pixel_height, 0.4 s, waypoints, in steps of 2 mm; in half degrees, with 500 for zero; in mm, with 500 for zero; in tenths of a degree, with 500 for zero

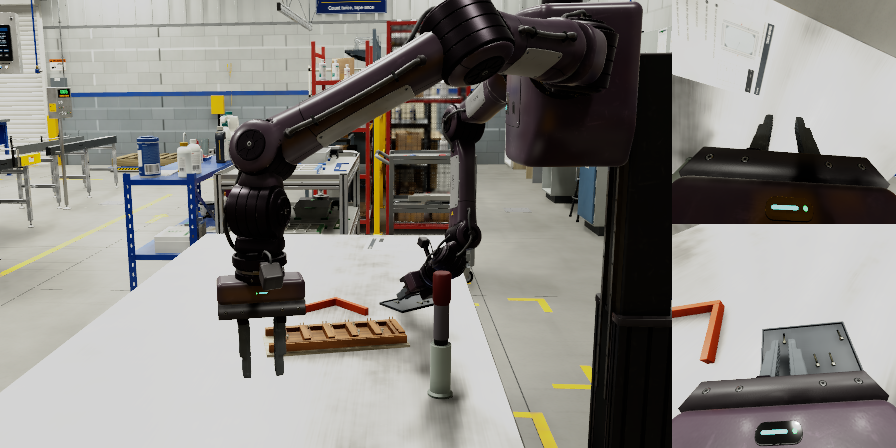R 176 542 1827, -46 59 67, 83 0 56, 12. L -100 360 891, 0 100 0, -98 0 -18, 31. Base. Camera 1336, 0 19 98, 100 1 0

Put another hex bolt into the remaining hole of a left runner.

R399296391500497500500 L262365488 B500500500
